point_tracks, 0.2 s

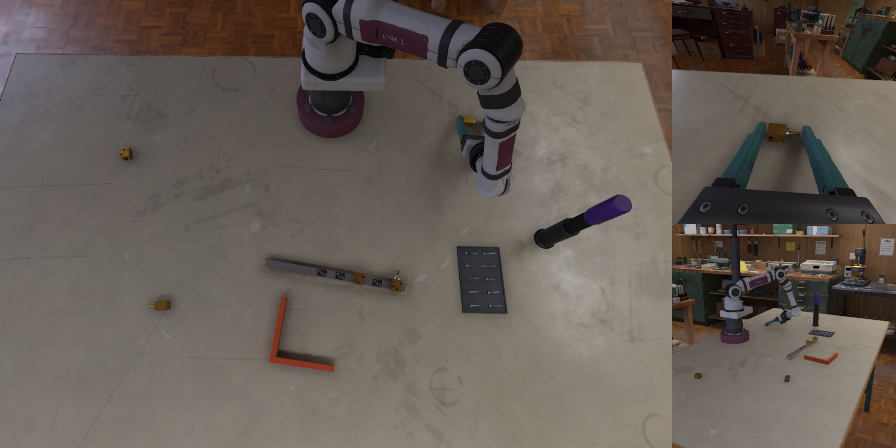R 345 -258 887, 9 -71 70, 99 10 -2, 53. Camera 781, 1 -30 -95
0: (481.2, 147.3, 0.803)
1: (457.1, 119.5, 0.888)
2: (486.2, 122.3, 0.886)

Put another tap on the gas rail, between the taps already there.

0: (481.4, 147.4, 0.803)
1: (460.8, 119.8, 0.888)
2: (482.8, 122.0, 0.886)
